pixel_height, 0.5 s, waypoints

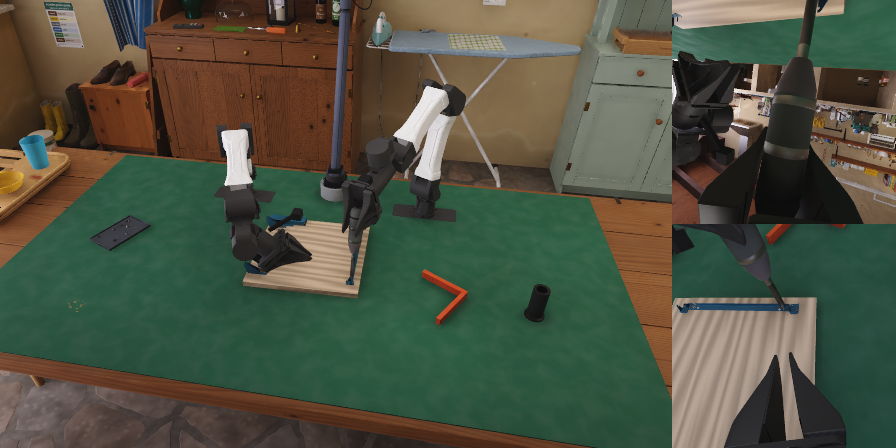R -72 820 1014, 71 71 6, 9 0 -100, 12. L 38 752 1029, -53 31 -79, 82 -6 -58, 35. Camera 916, 0 58 82, 100 0 0

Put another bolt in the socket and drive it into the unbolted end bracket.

R307255096 L351230163500500501490
